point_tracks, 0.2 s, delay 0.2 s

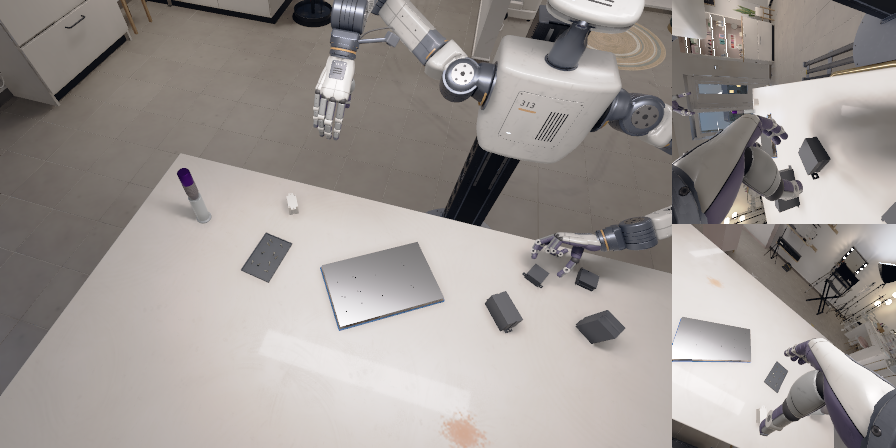R 11 -255 917, -2 56 83, -28 79 -54, 96, tips 15 -12 123, 21 106 124, 4 106 125, -13 107 122, -28 104 102. L 613 114 1091, -51 79 34, 68 61 -40, 66, tips 15 -6 125, 23 -88 126, 6 -87 126, -10 -41 66, -21 -40 59. Base. Camera 1784, 2 -56 -83
0: (341.0, 73.9, 0.818)
1: (346.0, 103.1, 0.949)
2: (332.6, 133.7, 0.886)
3: (0.015, -0.012, 0.123)
4: (0.021, 0.106, 0.124)
5: (0.004, 0.106, 0.125)
6: (-0.013, 0.107, 0.122)
7: (-0.028, 0.104, 0.102)
10: (577.4, 229.9, 1.051)
11: (561.1, 272.5, 1.074)
12: (534.0, 253.0, 1.109)
13: (0.015, -0.006, 0.125)
14: (0.023, -0.088, 0.126)
15: (0.006, -0.087, 0.126)
16: (-0.010, -0.041, 0.066)
17: (-0.021, -0.040, 0.059)
base: (0.000, 0.000, 0.000)

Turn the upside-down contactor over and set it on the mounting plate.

0: (340.9, 74.2, 0.818)
1: (345.9, 103.3, 0.949)
2: (332.5, 133.9, 0.886)
10: (574.7, 232.2, 1.066)
11: (558.7, 274.4, 1.085)
12: (531.8, 255.1, 1.120)
13: (0.015, -0.006, 0.124)
15: (0.006, -0.088, 0.126)
17: (-0.021, -0.040, 0.060)
